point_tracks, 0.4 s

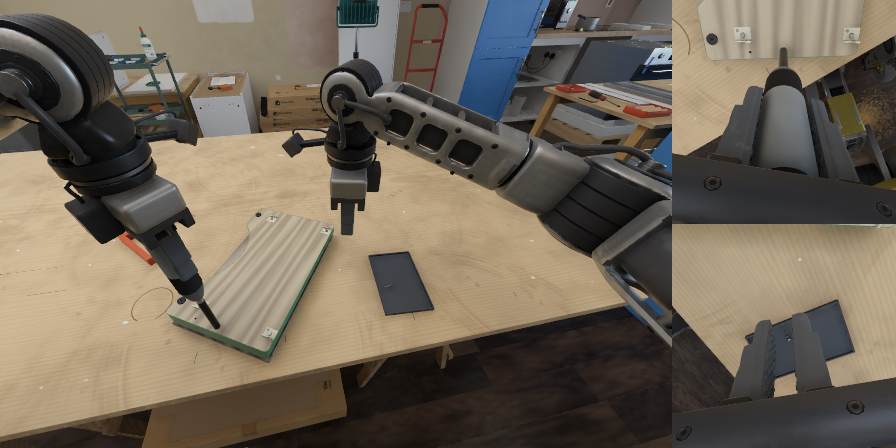R 20 -1 446, 0 74 67, 6 -67 74, 14. L -199 47 322, 2 75 67, 83 36 -43, 32. Base. Head 4 42. Camera 457, 0 -74 -67
0: (348.6, 159.4, 0.366)
1: (346.0, 229.5, 0.433)
2: (346.6, 216.2, 0.459)
10: (119.2, 177.4, 0.242)
11: (187.1, 269.8, 0.311)
12: (163.7, 252.2, 0.333)
base: (0.000, 0.000, 0.000)
head: (0.069, 0.732)

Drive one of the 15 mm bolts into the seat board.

0: (348.4, 159.5, 0.366)
1: (345.9, 229.5, 0.433)
2: (346.5, 216.3, 0.459)
10: (120.1, 178.3, 0.242)
11: (179.1, 264.2, 0.319)
12: (170.0, 257.3, 0.327)
head: (0.067, 0.733)
